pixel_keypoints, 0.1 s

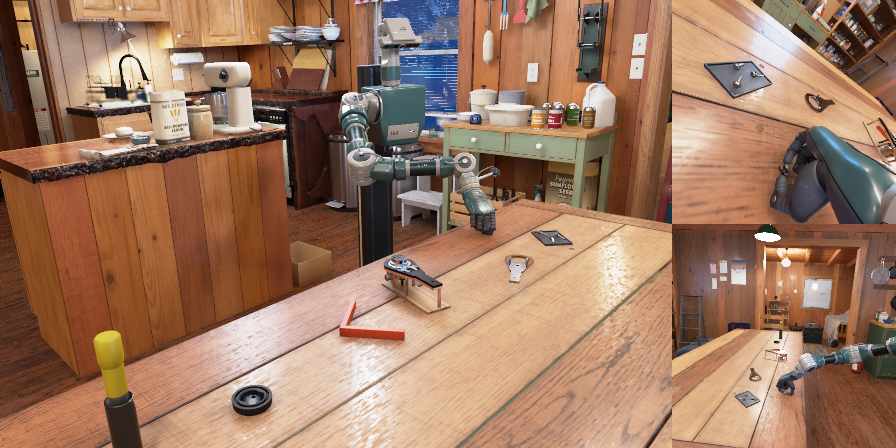R 453 33 1683, 4 95 31, 27 28 -92, 8, tips 18 30 107, 18 63 108, 7 43 74, -10 41 66, -21 39 60. Base. Camera 558, -4 -95 -30

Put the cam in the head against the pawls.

R647457500644512497646515502t500502500i500495500m500500500r500500499l500500500 B500500500
